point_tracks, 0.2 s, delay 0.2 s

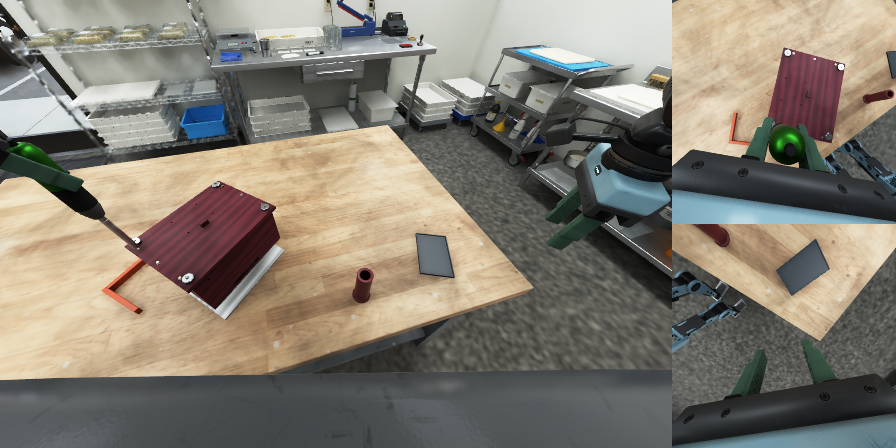R 365 7 368, 0 64 77, 49 -67 56, 50. L -409 -69 334, 21 28 94, 87 37 -31, 32. Base. Camera 1349, 0 -64 -77
0: (631.0, 166.1, 0.277)
1: (558.5, 242.6, 0.349)
2: (555.4, 213.4, 0.388)
10: (-104.1, 118.7, 0.222)
11: (69.6, 182.2, 0.326)
12: (52.3, 171.3, 0.342)
base: (0.000, 0.000, 0.000)

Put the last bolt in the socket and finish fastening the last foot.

0: (630.5, 165.8, 0.277)
1: (558.2, 242.3, 0.349)
2: (555.1, 213.2, 0.389)
10: (-94.9, 123.5, 0.226)
11: (67.8, 181.3, 0.335)
12: (61.3, 177.1, 0.342)
